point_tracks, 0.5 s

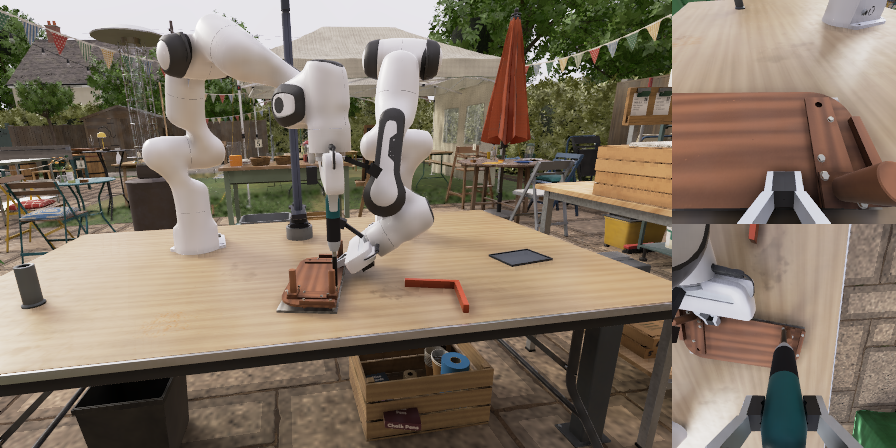R -8 -45 760, 4 97 25, 8 25 -97, 31. L 10 107 973, -83 51 22, 10 -25 96, 0. Camera 380, -3 -97 -25
0: (328.9, 145.6, 0.730)
1: (330.6, 200.1, 0.785)
2: (332.3, 204.6, 0.735)
10: (375.8, 239.9, 0.947)
11: (339.0, 260.3, 0.983)
12: (338.4, 262.8, 0.964)

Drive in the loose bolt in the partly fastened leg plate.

0: (329.0, 146.0, 0.729)
1: (330.8, 200.9, 0.779)
2: (332.2, 204.6, 0.739)
10: (375.5, 241.6, 0.950)
11: (339.0, 262.0, 0.986)
12: (338.4, 264.6, 0.967)
